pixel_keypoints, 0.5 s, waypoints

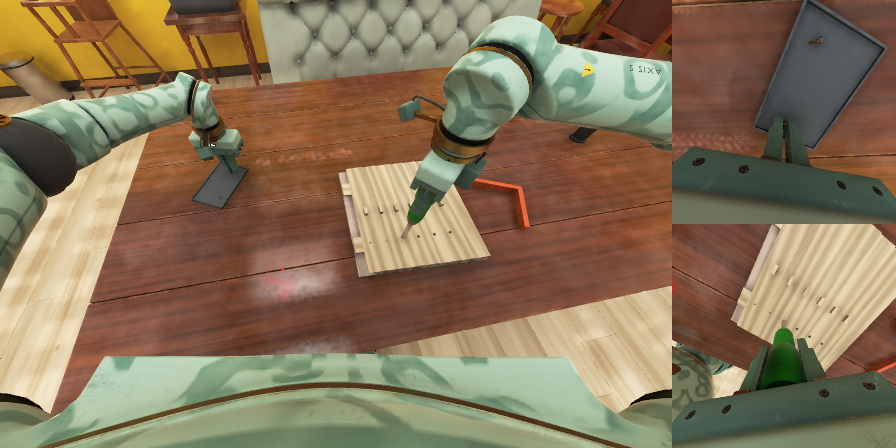R 159 -41 405, 0 51 86, 61 -68 41, 37. L -302 -162 652, -1 49 87, -100 -8 4, 6. Base. Head 0 60. Camera 499, 0 -50 -87

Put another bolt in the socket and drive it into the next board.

R616386498581476508591455490 L375367491392418492398419493 B500500500
